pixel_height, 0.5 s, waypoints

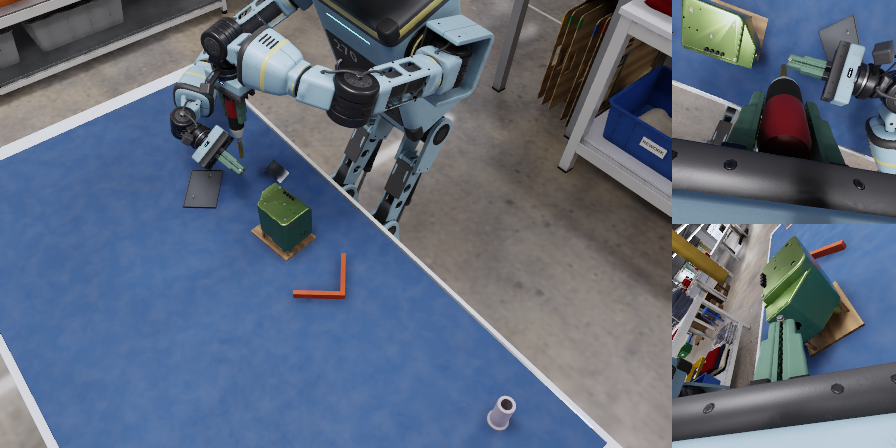R -250 1177 1128, 77 25 -59, -62 52 -59, 2. L -235 969 1112, 0 100 0, -78 0 63, 37. Base. Camera 1329, 1 78 63, 100 -1 0

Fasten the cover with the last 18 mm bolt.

R240167163463507522498 L234112362500500500490
